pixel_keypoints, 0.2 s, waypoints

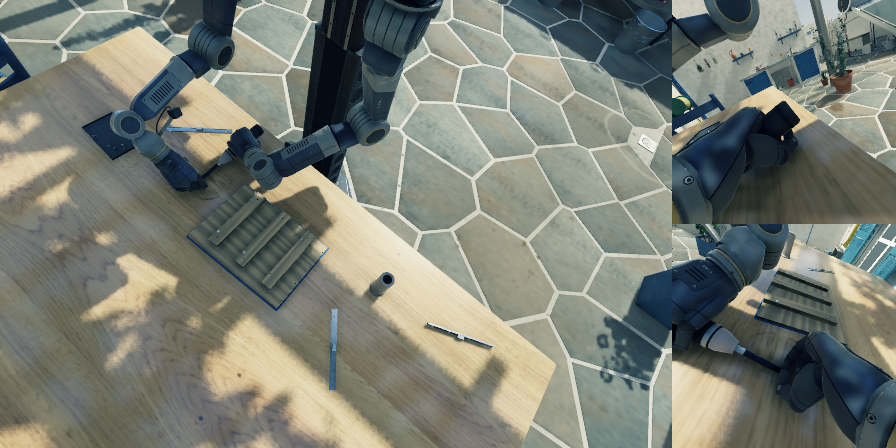R -395 -124 1003, 8 22 97, 69 69 -22, 0, tips 17 40 106, 19 52 108, 7 45 63, -10 43 56, -22 41 51. L -279 -256 1091, -22 -10 97, 54 82 21, 0, tips 36 -63 103, 20 -36 70, 5 -34 70, -9 -30 66, -21 -29 64. Base. Camera 907, 17 -42 -89

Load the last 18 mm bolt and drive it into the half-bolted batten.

R344411503364431503368438503t502507496i502492495m500500501r500500500l501500501 L411371499414383499410374499t498498499i501492485m500490489r499489489l500488484 B500500500
